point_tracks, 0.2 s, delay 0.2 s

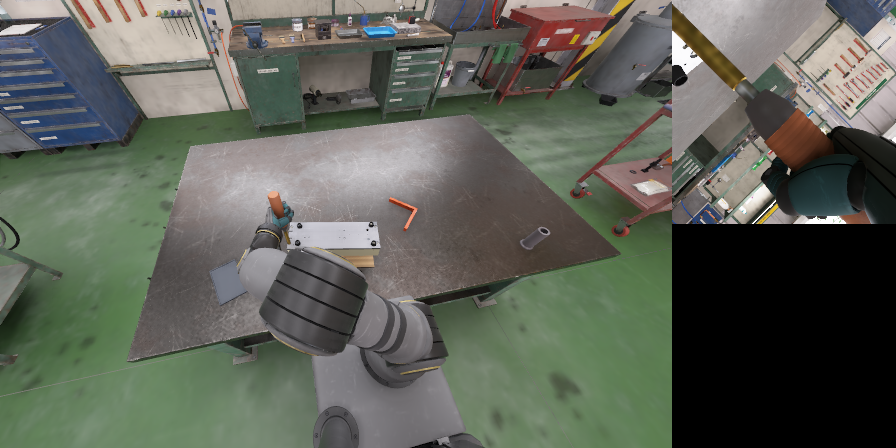R -118 -53 648, 71 -50 49, -70 -53 48, 0, tips 30 55 85, 17 30 59, 4 29 59. Base. Camera 1543, 0 -59 -80
0: (257.5, 225.9, 0.590)
1: (296.3, 206.4, 0.643)
2: (292.0, 203.0, 0.653)
3: (0.030, 0.055, 0.085)
4: (0.017, 0.030, 0.059)
5: (0.004, 0.029, 0.059)
base: (0.000, 0.000, 0.000)

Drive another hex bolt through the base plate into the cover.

0: (257.9, 227.9, 0.588)
1: (296.6, 208.0, 0.640)
2: (292.4, 204.4, 0.649)
3: (0.028, 0.059, 0.083)
4: (0.018, 0.038, 0.046)
5: (0.005, 0.039, 0.047)
